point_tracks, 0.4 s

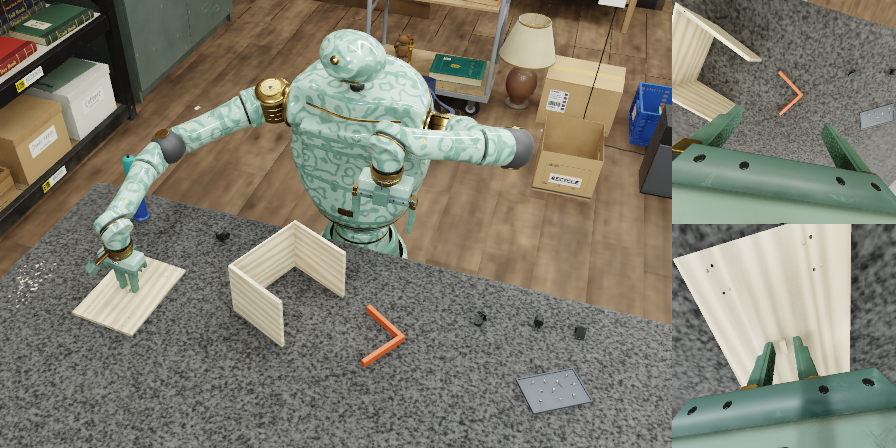R -540 161 1766, -2 75 66, -92 -27 28, 26. L 103 -7 1491, -2 75 67, 94 23 -23, 110. Base. Camera 2087, 2 -75 -66
0: (119.3, 251.4, 1.686)
1: (135.7, 287.1, 1.760)
2: (121.0, 282.0, 1.772)
10: (385.4, 176.7, 1.411)
11: (410.2, 226.6, 1.476)
12: (353.6, 213.0, 1.506)
base: (0.000, 0.000, 0.000)

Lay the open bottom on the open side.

0: (119.6, 252.3, 1.689)
1: (131.7, 286.4, 1.766)
2: (125.4, 284.2, 1.771)
10: (385.5, 176.7, 1.411)
11: (410.3, 226.6, 1.476)
12: (353.7, 213.0, 1.506)
